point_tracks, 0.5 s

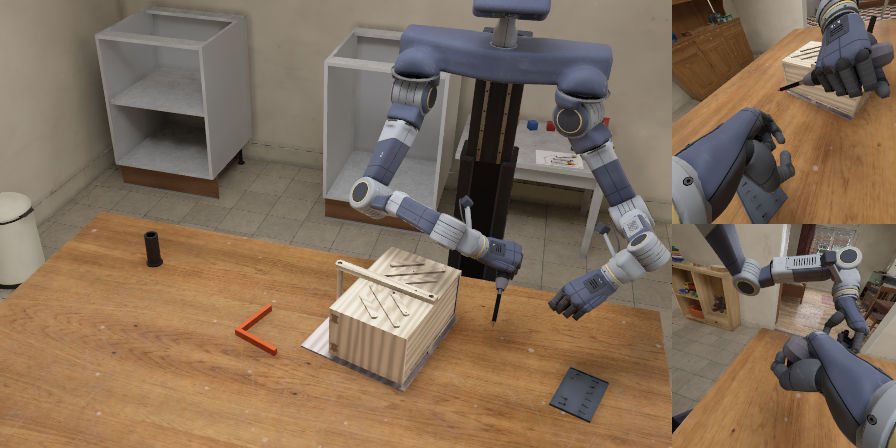R 431 104 1775, 32 49 81, 93 -1 -36, 0, tips 35 64 103, 20 37 68, 5 36 68, -9 33 64, -22 31 61. L 526 195 1678, -24 58 78, 87 -23 44, 4, tips 18 -33 106, 18 -61 108, 7 -44 74, -10 -41 67, -21 -39 59. Base. Camera 1230, 2 -85 -53
0: (502.7, 242.5, 1.677)
1: (504.7, 265.0, 1.778)
2: (512.9, 265.1, 1.771)
3: (0.035, 0.064, 0.103)
4: (0.020, 0.037, 0.068)
5: (0.005, 0.036, 0.068)
6: (-0.009, 0.033, 0.064)
7: (-0.022, 0.031, 0.061)
10: (585.9, 279.5, 1.585)
11: (563.2, 304.7, 1.684)
12: (555.8, 307.6, 1.673)
13: (0.018, -0.033, 0.106)
14: (0.018, -0.061, 0.108)
15: (0.007, -0.044, 0.074)
16: (-0.010, -0.041, 0.067)
17: (-0.021, -0.039, 0.059)
base: (0.000, 0.000, 0.000)

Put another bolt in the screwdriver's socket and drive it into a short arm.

0: (479.4, 229.1, 1.596)
1: (502.4, 247.8, 1.683)
2: (509.5, 249.3, 1.668)
3: (0.034, 0.064, 0.102)
4: (0.021, 0.045, 0.059)
5: (0.006, 0.044, 0.059)
6: (-0.010, 0.043, 0.053)
7: (-0.022, 0.042, 0.047)
10: (585.8, 285.4, 1.588)
11: (563.6, 310.0, 1.687)
12: (556.1, 313.0, 1.676)
15: (0.007, -0.044, 0.075)
